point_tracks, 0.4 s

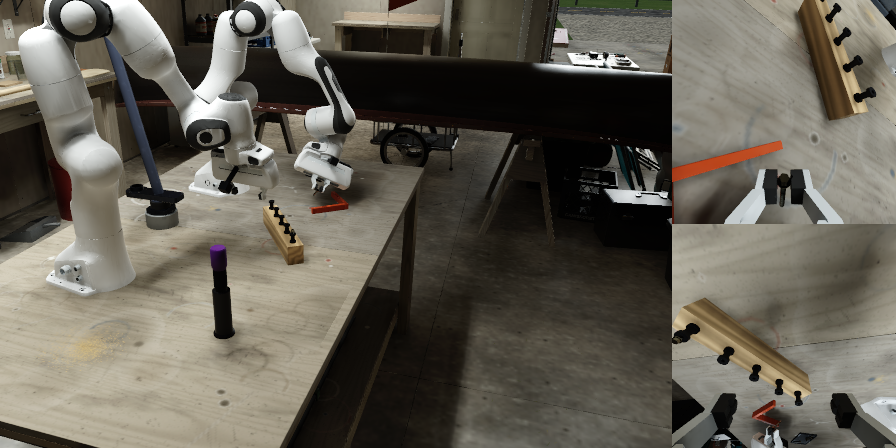R -248 -88 1616, 6 84 54, -90 -18 39, 80. L -59 -124 1941, -25 90 -37, -89 -36 -28, 11. Camera 1511, 2 -92 -40
0: (240.5, 153.0, 1.552)
1: (262.1, 194.5, 1.597)
2: (232.3, 188.7, 1.636)
10: (326.6, 156.1, 1.985)
11: (313.6, 184.7, 1.937)
12: (321.7, 188.1, 1.945)

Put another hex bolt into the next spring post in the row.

0: (240.6, 152.9, 1.552)
1: (262.2, 194.4, 1.597)
2: (232.3, 188.7, 1.636)
10: (326.4, 161.2, 1.925)
11: (308.7, 187.6, 1.871)
12: (314.4, 190.4, 1.871)
